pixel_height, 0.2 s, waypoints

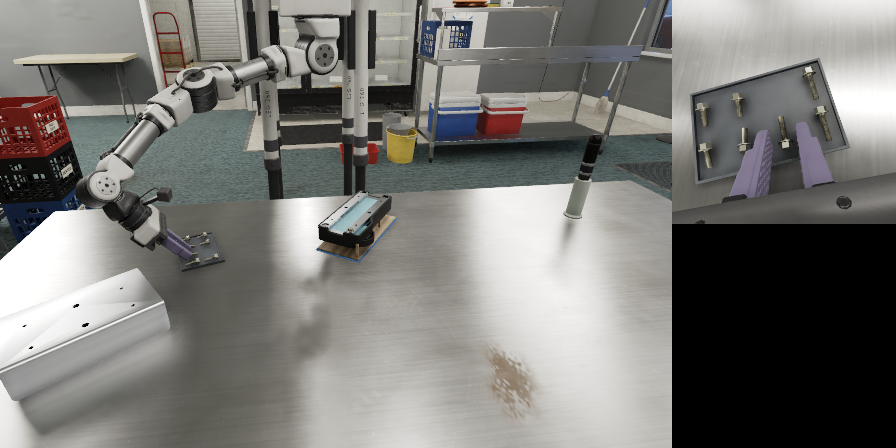R -356 498 804, 56 80 23, 39 0 -92, 24. Base. Camera 520, 0 47 88, 100 1 0

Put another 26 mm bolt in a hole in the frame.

R184250022499501499486 B500500500
